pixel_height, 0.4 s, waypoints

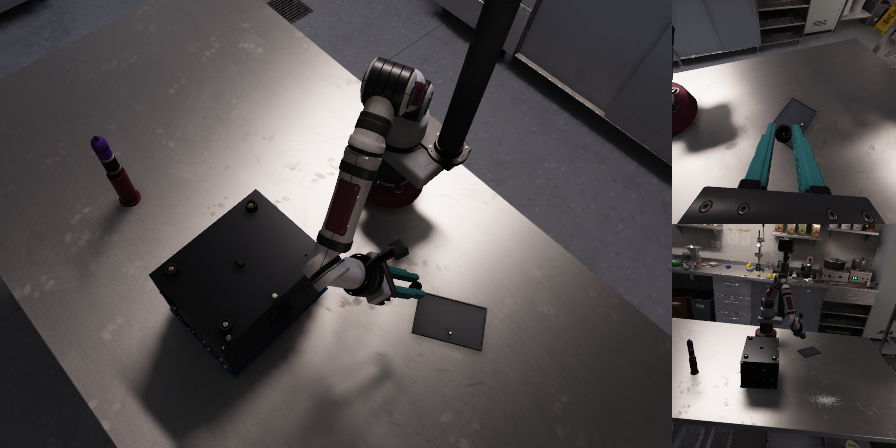R 184 911 373, 70 70 18, 26 -2 -96, 23. Camera 1078, 4 88 48, 100 -4 0

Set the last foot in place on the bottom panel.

R335252218501512500478
